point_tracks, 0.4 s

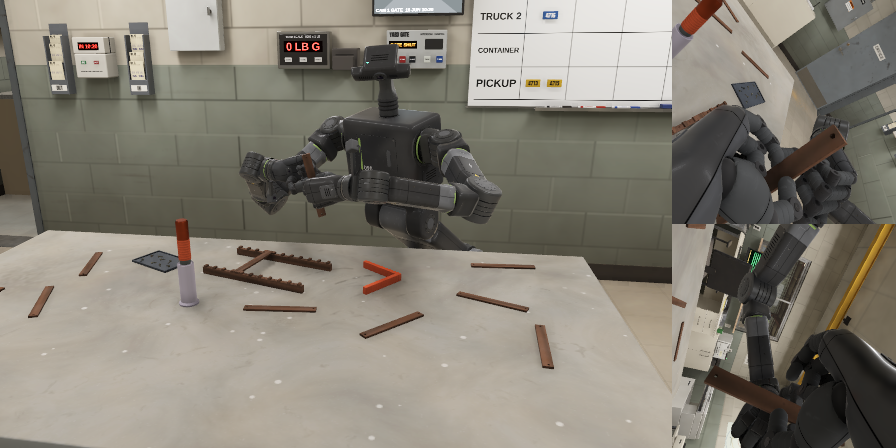R -62 -96 1509, 37 46 -81, 91 -36 21, 18, tips 17 24 106, 17 70 107, 7 44 74, -10 40 66, -21 39 60. L -61 -116 1479, -23 -27 94, 94 -31 14, 7, tips 17 -31 106, 18 -63 107, 6 -45 63, -10 -43 56, -22 -42 51. Base. Camera 618, -1 -95 -31
0: (296.6, 168.6, 1.606)
1: (304.3, 188.6, 1.505)
2: (317.8, 183.5, 1.513)
3: (0.017, 0.024, 0.106)
4: (0.017, 0.070, 0.107)
5: (0.007, 0.044, 0.074)
6: (-0.010, 0.040, 0.066)
7: (-0.021, 0.039, 0.060)
10: (320.8, 187.4, 1.367)
11: (316.0, 176.0, 1.481)
12: (306.0, 179.3, 1.477)
13: (0.017, -0.031, 0.106)
14: (0.018, -0.063, 0.107)
15: (0.006, -0.045, 0.063)
16: (-0.010, -0.043, 0.056)
17: (-0.022, -0.042, 0.051)
base: (0.000, 0.000, 0.000)

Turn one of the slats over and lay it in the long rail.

0: (299.9, 174.9, 1.601)
1: (306.3, 190.7, 1.492)
2: (319.9, 185.8, 1.501)
7: (-0.021, 0.039, 0.059)
10: (320.9, 187.4, 1.367)
11: (314.7, 176.4, 1.481)
12: (307.3, 178.8, 1.478)
13: (0.018, -0.038, 0.103)
14: (0.019, -0.056, 0.104)
15: (0.006, -0.044, 0.063)
